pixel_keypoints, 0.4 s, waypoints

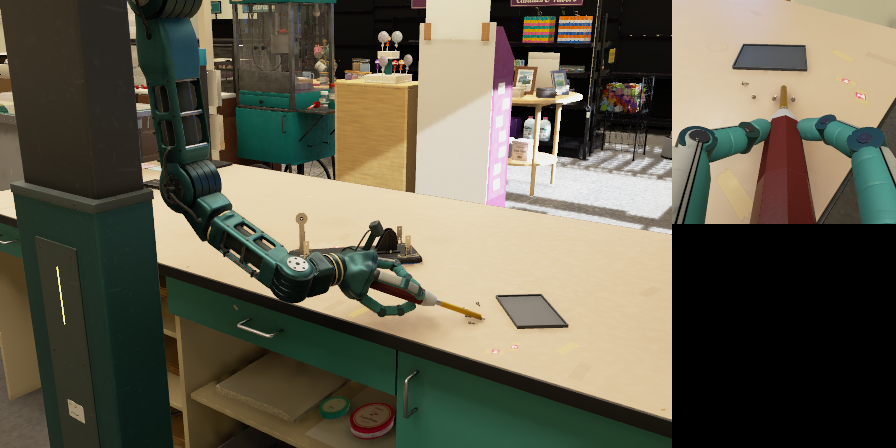R 143 132 1255, 90 38 21, -12 69 -71, 24, tips 0 -21 151, 18 11 151, -16 9 151. Base. Camera 543, -1 -96 -28

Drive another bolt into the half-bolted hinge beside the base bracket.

R528569502585594497585612506t499525486i480477485m518478485 B500500500
